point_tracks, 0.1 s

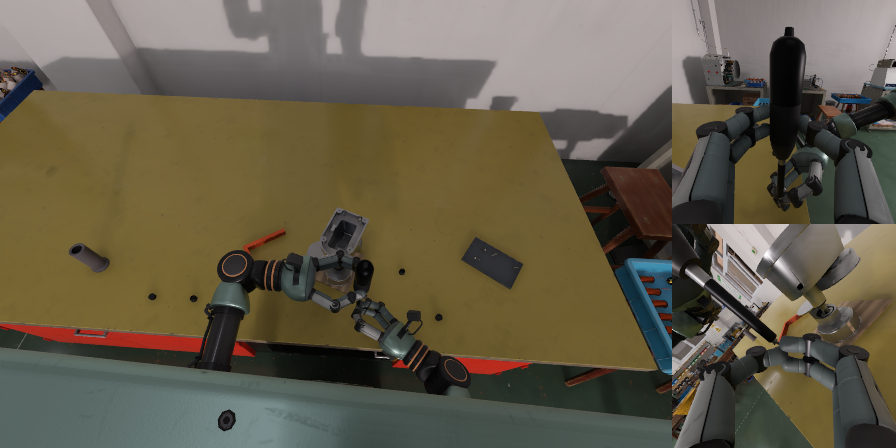R 47 191 695, -75 -52 41, 53 -10 84, 0, tips 0 -5 129, 12 4 130, -12 4 129. L 44 112 572, 100 7 -7, -10 84 -53, 26, tips 0 22 145, 12 -21 146, -12 -21 146. Base. Camera 799, 0 -54 -84
0: (398.2, 340.4, 0.645)
1: (353.1, 306.5, 0.686)
2: (357.2, 303.7, 0.703)
3: (0.000, -0.005, 0.129)
4: (0.012, 0.004, 0.130)
5: (-0.012, 0.004, 0.129)
10: (296.2, 276.4, 0.581)
11: (357.4, 293.2, 0.560)
12: (358.7, 270.4, 0.585)
13: (0.000, 0.022, 0.145)
14: (0.012, -0.021, 0.146)
15: (-0.012, -0.021, 0.146)
base: (0.000, 0.000, 0.000)

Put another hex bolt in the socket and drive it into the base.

0: (398.5, 340.3, 0.644)
1: (353.3, 306.2, 0.684)
2: (357.5, 303.1, 0.701)
3: (0.000, -0.003, 0.127)
4: (0.012, 0.002, 0.129)
5: (-0.012, 0.003, 0.129)
10: (296.2, 276.3, 0.580)
11: (357.6, 289.4, 0.564)
12: (358.5, 273.9, 0.580)
13: (0.000, -0.002, 0.134)
14: (0.012, -0.003, 0.140)
15: (-0.012, -0.003, 0.140)
